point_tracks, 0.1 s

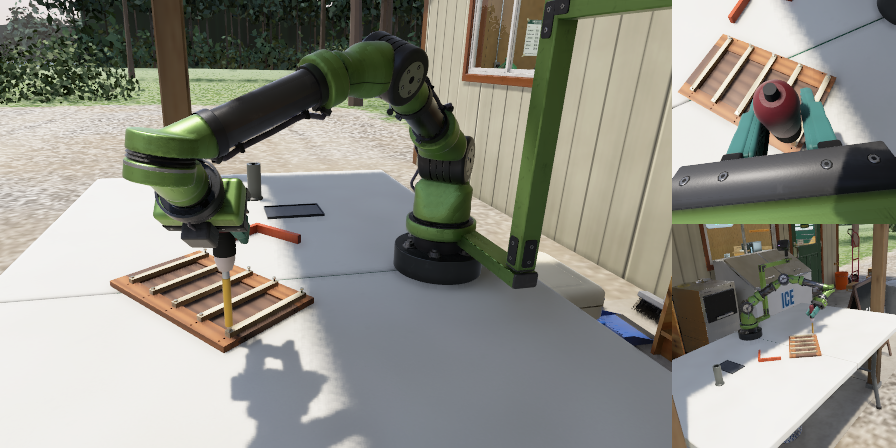R -146 10 631, 5 32 95, 100 1 -6, 35. Camera 382, 2 -94 -33
0: (196.1, 196.7, 0.517)
1: (205.5, 230.1, 0.632)
2: (245.9, 230.4, 0.629)

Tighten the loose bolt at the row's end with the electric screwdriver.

0: (196.2, 199.0, 0.518)
1: (209.2, 231.5, 0.633)
2: (242.2, 231.9, 0.631)
